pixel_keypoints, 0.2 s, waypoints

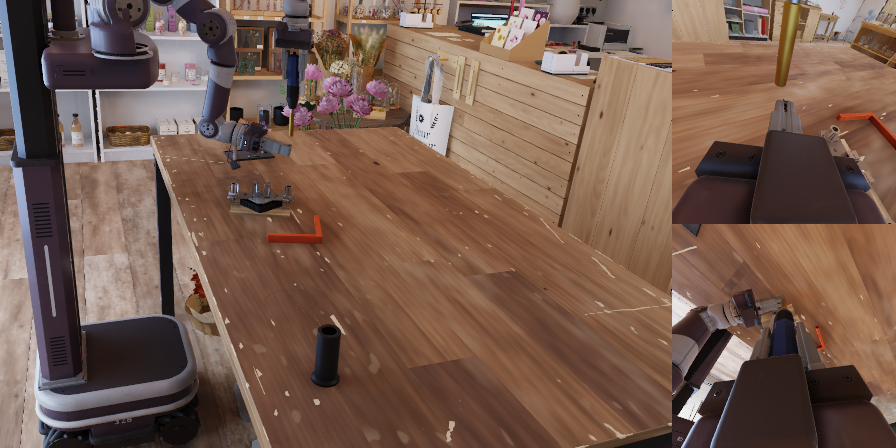R -115 -403 1714, -7 91 40, 98 13 -12, 34. L -140 -209 1786, 95 31 -4, -17 39 -91, 3. Base. Camera 1426, 7 -91 -40

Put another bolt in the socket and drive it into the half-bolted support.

R458214497448281497465284498 L410369500449389502451388498 B500500500
